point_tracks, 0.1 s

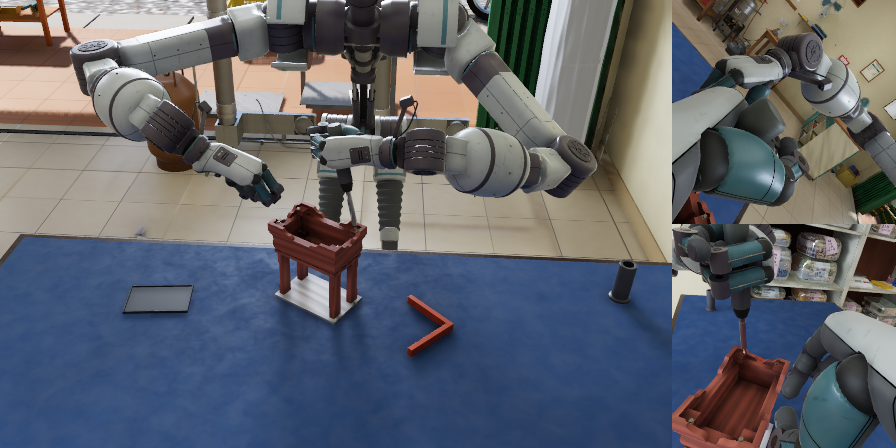R -151 -48 1463, 36 63 69, 80 17 -57, 2, tips 24 42 133, 27 74 135, 9 54 93. L -38 -184 1492, -51 -28 81, 84 -35 41, 0, tips 48 -80 126, 30 -52 80, 8 -50 80. Base. Camera 1803, 0 -83 -55
0: (237.9, 160.9, 1.381)
1: (259.9, 199.5, 1.470)
2: (267.6, 201.1, 1.457)
3: (0.024, 0.042, 0.133)
4: (0.027, 0.074, 0.135)
5: (0.009, 0.054, 0.093)
10: (346.4, 148.7, 1.394)
11: (321.3, 136.3, 1.496)
12: (313.3, 139.0, 1.487)
13: (0.048, -0.080, 0.126)
14: (0.030, -0.052, 0.080)
15: (0.008, -0.050, 0.080)
base: (0.000, 0.000, 0.000)

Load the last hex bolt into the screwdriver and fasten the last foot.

0: (237.9, 160.8, 1.381)
1: (260.0, 199.5, 1.469)
2: (267.6, 201.0, 1.457)
3: (0.024, 0.043, 0.133)
10: (347.5, 149.5, 1.394)
11: (322.2, 136.9, 1.495)
12: (314.2, 139.6, 1.487)
13: (0.044, -0.088, 0.120)
14: (0.031, -0.057, 0.070)
15: (0.008, -0.051, 0.076)
